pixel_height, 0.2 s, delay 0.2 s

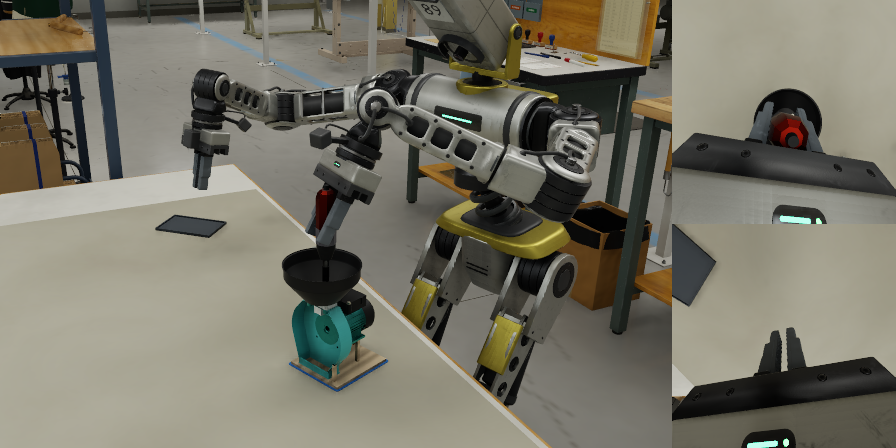R -286 532 1525, -15 98 -14, 67 0 -74, 9. L -22 454 1075, -43 88 -22, -46 0 89, 30. Base. Camera 724, 0 38 93, 100 -1 0

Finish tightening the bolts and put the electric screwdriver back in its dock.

R199182192500500500501 L319233267500500500470 B500500500
